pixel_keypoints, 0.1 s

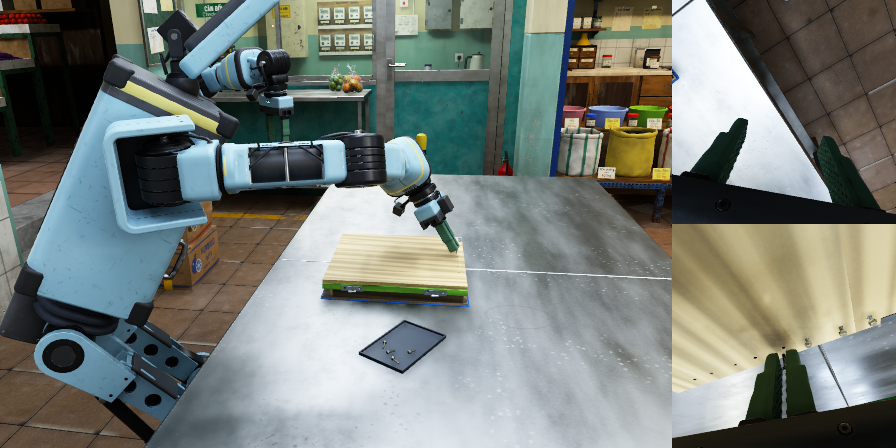R 275 50 1297, 51 85 9, 38 -32 86, 6. L -164 -241 1561, 3 94 34, -59 -26 77, 66. Base. Camera 563, -3 -94 -34

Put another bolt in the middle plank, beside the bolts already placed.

R590467501614534504616530499
